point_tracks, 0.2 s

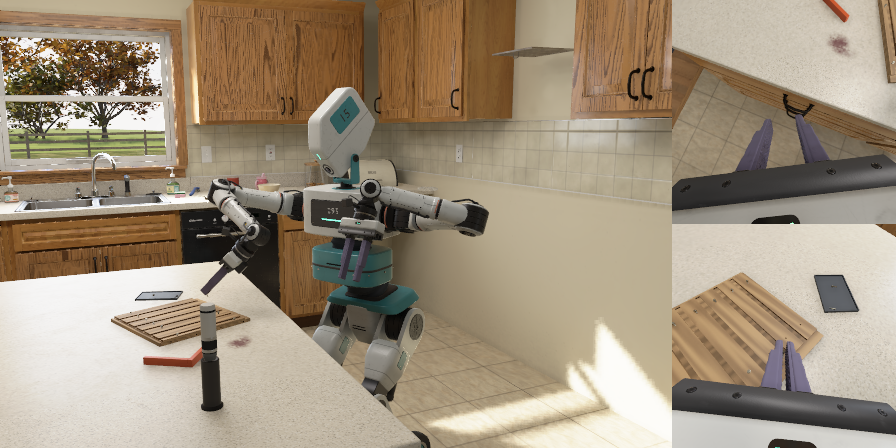R -427 216 1972, -69 71 18, 14 -11 98, 6. L 39 149 1709, -25 95 -18, -79 -9 61, 40. Base. Camera 594, -1 -99 -16
0: (229.1, 263.3, 1.950)
1: (203.9, 289.5, 1.959)
2: (206.7, 287.8, 1.985)
10: (358.8, 235.0, 1.732)
11: (340.4, 273.6, 1.728)
12: (357.2, 276.6, 1.691)
base: (0.000, 0.000, 0.000)

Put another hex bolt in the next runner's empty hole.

0: (244.0, 266.0, 1.959)
1: (214.9, 289.3, 1.952)
2: (215.6, 287.8, 1.972)
10: (358.7, 235.1, 1.732)
11: (340.3, 273.7, 1.728)
12: (357.1, 276.7, 1.692)
